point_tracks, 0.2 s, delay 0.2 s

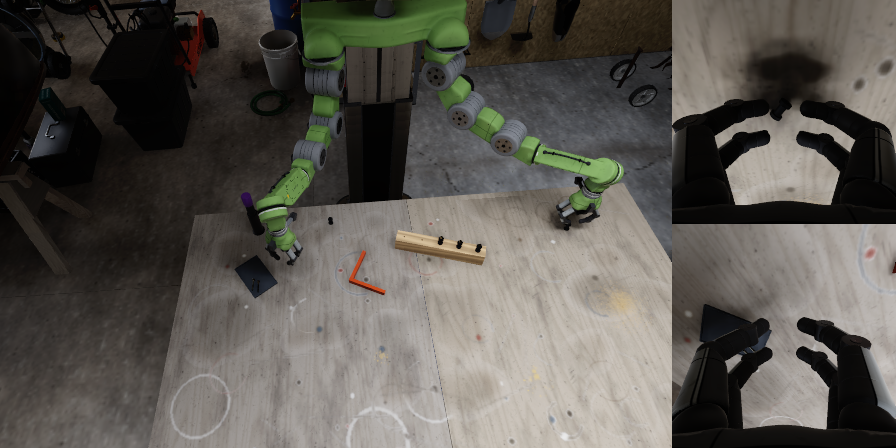R -166 104 1357, 6 58 81, 89 34 -31, 28, tips 18 -22 147, 18 22 147, -18 22 147, -18 -22 147. L 855 -18 1476, 6 58 82, 100 -4 -4, 28, tips 18 22 130, 18 -22 131, -18 -22 131, -18 22 131. Base. Camera 1286, -7 -58 -81
0: (279.0, 234.2, 1.260)
1: (279.0, 251.6, 1.364)
2: (291.3, 257.0, 1.350)
3: (0.018, -0.022, 0.147)
4: (0.018, 0.022, 0.147)
5: (-0.018, 0.022, 0.147)
6: (-0.018, -0.022, 0.147)
10: (585.7, 197.2, 1.378)
11: (577.9, 217.7, 1.475)
12: (564.3, 218.3, 1.477)
13: (0.018, 0.022, 0.130)
14: (0.018, -0.022, 0.131)
15: (-0.018, -0.022, 0.131)
16: (-0.018, 0.022, 0.131)
base: (0.000, 0.000, 0.000)

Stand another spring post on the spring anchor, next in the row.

0: (279.0, 234.2, 1.260)
1: (279.0, 251.7, 1.364)
2: (291.3, 257.0, 1.350)
3: (0.018, -0.022, 0.146)
10: (585.3, 197.7, 1.383)
11: (577.9, 219.1, 1.477)
12: (563.6, 217.5, 1.484)
